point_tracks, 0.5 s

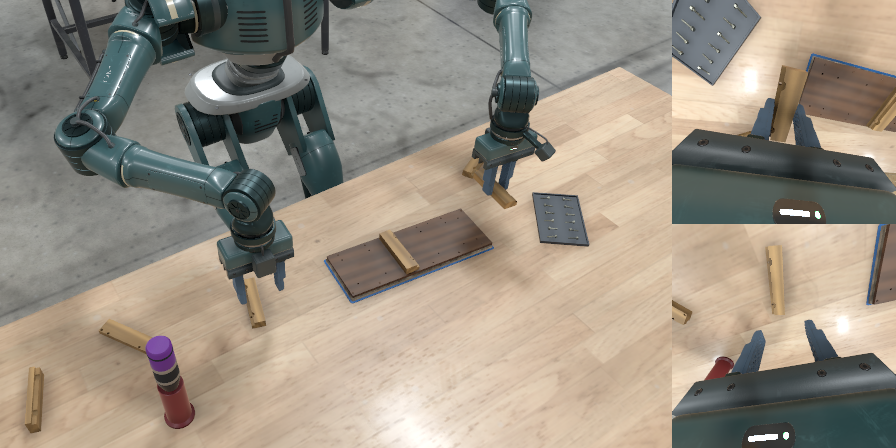R -126 109 1107, 0 72 69, 90 -31 32, 56. L 315 -76 1300, -1 72 69, -90 30 -33, 27. Base. Camera 949, 1 -72 -70
0: (253.5, 237.3, 1.024)
1: (238.2, 295.6, 1.095)
2: (280.6, 280.1, 1.120)
10: (506.2, 134.5, 1.217)
11: (485.0, 187.7, 1.292)
12: (504.6, 181.0, 1.308)
base: (0.000, 0.000, 0.000)

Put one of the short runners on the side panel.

0: (253.6, 237.1, 1.024)
1: (238.3, 295.5, 1.095)
2: (280.7, 280.0, 1.120)
10: (506.1, 134.3, 1.218)
11: (490.6, 185.5, 1.297)
12: (498.9, 182.7, 1.304)
base: (-0.001, -0.062, -0.001)
